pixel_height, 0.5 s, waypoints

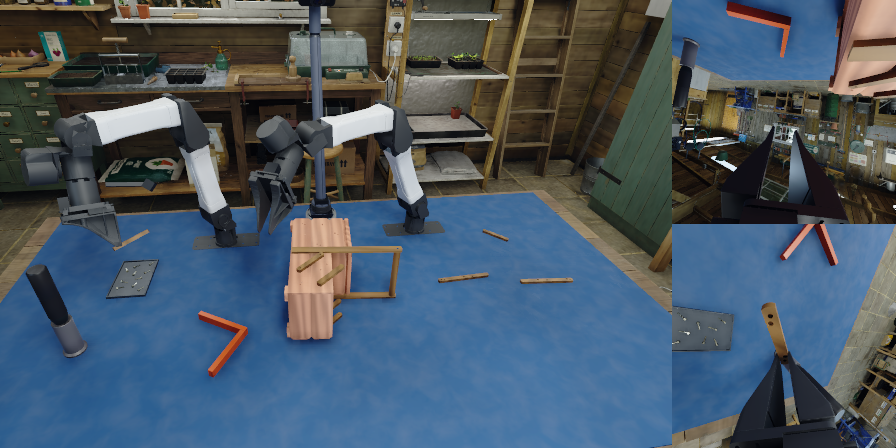R -477 545 736, 17 88 -44, 52 -46 -72, 11. L -143 507 743, -31 45 -84, 93 -3 -36, 24. Camera 744, 1 55 83, 100 -2 0

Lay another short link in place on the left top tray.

R173240236501509448496 L248222265479476532500
